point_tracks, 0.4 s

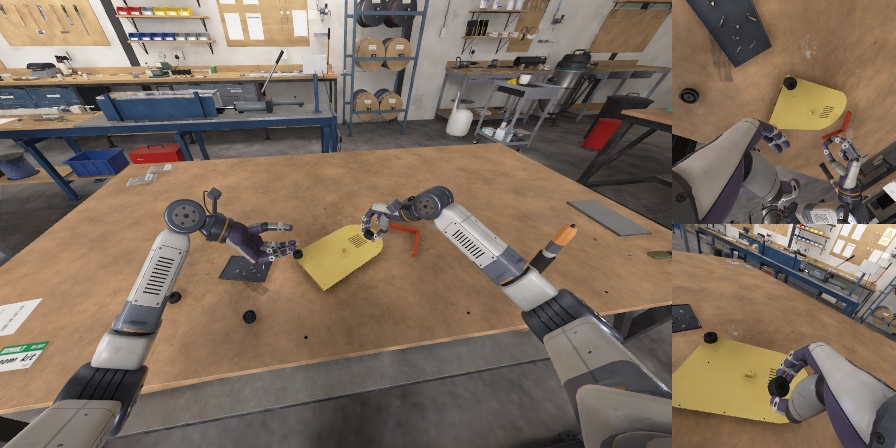R 107 28 699, -34 75 56, -44 -65 61, 25, tips 15 26 124, 24 67 125, 6 65 125, -10 43 56, -22 42 51. L -119 33 565, 99 -9 11, 1 -71 -70, 48, tips 15 -15 125, 23 -78 126, 6 -78 125, -10 -40 66, -21 -39 59. Base. Head -8 40. Camera 588, 0 -77 -64
0: (387.5, 200.9, 0.631)
1: (373.3, 237.0, 0.685)
2: (365.6, 227.2, 0.712)
3: (0.015, 0.026, 0.124)
4: (0.024, 0.067, 0.125)
5: (0.006, 0.065, 0.125)
6: (-0.010, 0.043, 0.056)
7: (-0.022, 0.042, 0.051)
10: (238.6, 240.8, 0.552)
11: (286.1, 226.6, 0.541)
12: (289.7, 244.7, 0.588)
13: (0.015, -0.015, 0.125)
14: (0.023, -0.078, 0.126)
15: (0.006, -0.078, 0.125)
16: (-0.010, -0.040, 0.066)
17: (-0.021, -0.039, 0.059)
base: (0.000, 0.000, 0.000)
head: (-0.144, 0.697)

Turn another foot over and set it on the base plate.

0: (384.3, 203.4, 0.657)
1: (381.1, 236.3, 0.724)
2: (375.6, 230.8, 0.745)
3: (0.016, 0.040, 0.120)
4: (0.023, 0.061, 0.124)
5: (0.006, 0.058, 0.123)
6: (-0.011, 0.042, 0.056)
7: (-0.021, 0.041, 0.051)
10: (238.6, 240.8, 0.552)
11: (286.0, 226.6, 0.541)
12: (289.7, 244.6, 0.588)
13: (0.015, -0.016, 0.125)
15: (0.006, -0.077, 0.125)
16: (-0.010, -0.040, 0.065)
head: (-0.144, 0.699)
